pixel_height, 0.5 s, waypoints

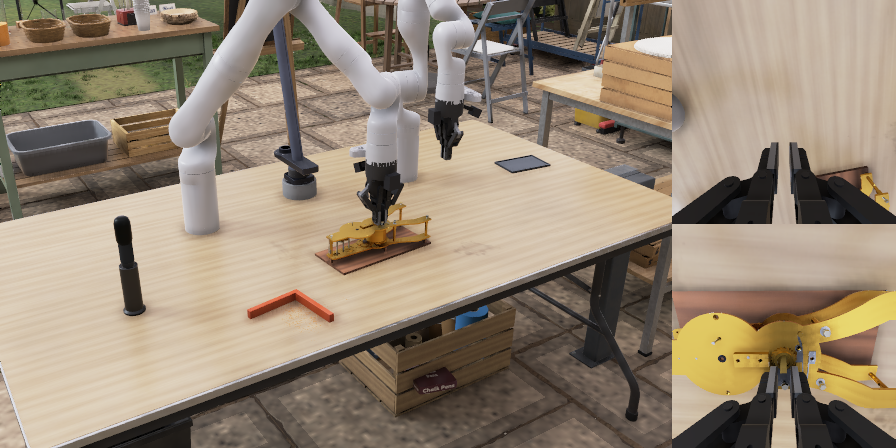R 102 774 1649, 0 100 0, 82 0 57, 11. L 295 705 1909, 0 100 0, 37 0 -93, 10. Camera 876, 0 44 90, 100 1 0

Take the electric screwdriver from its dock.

R377202133500503500539 L445149171
